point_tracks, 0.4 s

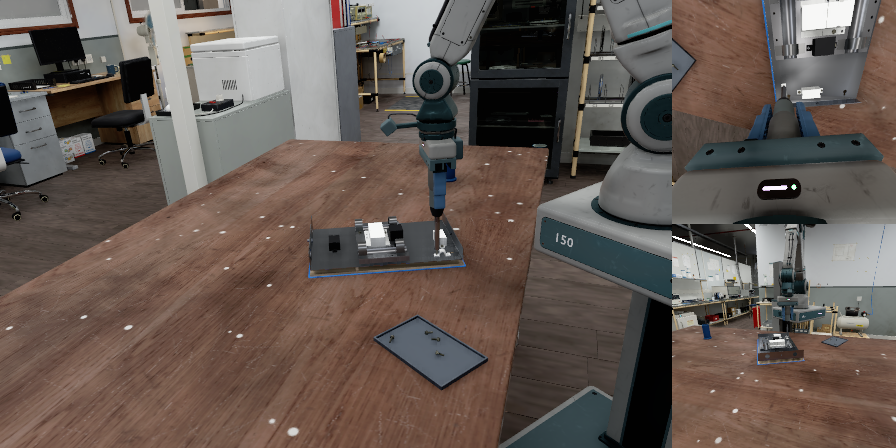R 193 -49 970, 9 91 40, -2 -40 92, 34. Base. Camera 497, -7 -91 -40
0: (435.6, 135.5, 0.922)
1: (439.0, 202.2, 0.945)
2: (433.3, 192.3, 0.995)
base: (0.000, 0.000, 0.000)

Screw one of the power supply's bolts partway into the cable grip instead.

0: (435.6, 136.0, 0.923)
1: (437.2, 199.5, 0.961)
2: (435.1, 195.7, 0.980)
